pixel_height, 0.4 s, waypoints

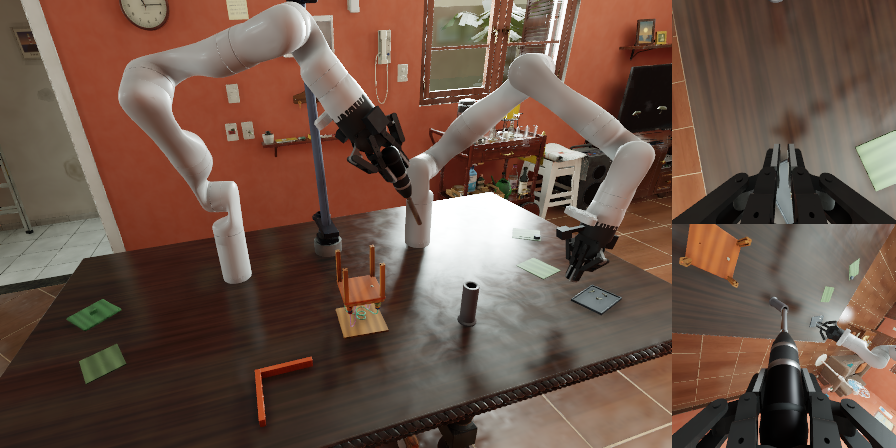R 103 210 694, 59 81 2, 66 -50 56, 36. L 598 553 800, -26 96 -7, -8 5 100, 8. Camera 665, -2 43 90, 100 5 0

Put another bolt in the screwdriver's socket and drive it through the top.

R393164456500500500464 L607280066508506471501
